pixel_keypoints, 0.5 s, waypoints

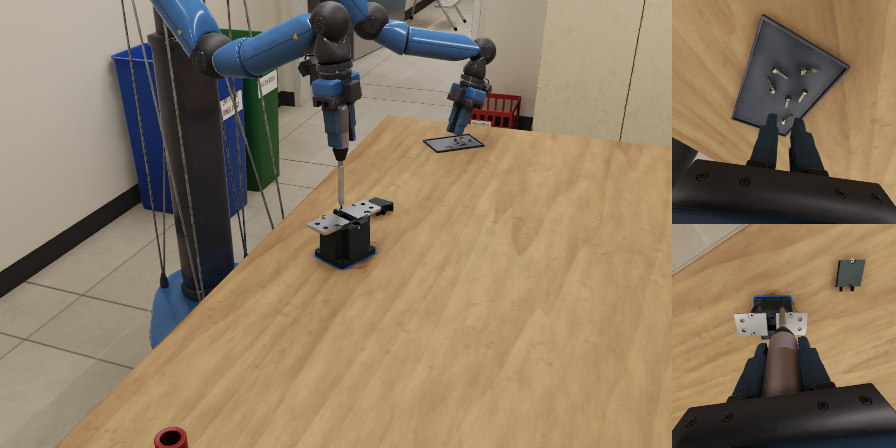R 11 -171 1406, 10 91 41, 60 -38 70, 35. L 335 -265 1996, -29 93 24, 56 37 -74, 19. Base. Camera 737, -2 -89 -46

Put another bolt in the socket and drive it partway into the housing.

R499280500498374502512364498 L632296500621360502614356499 B500500500
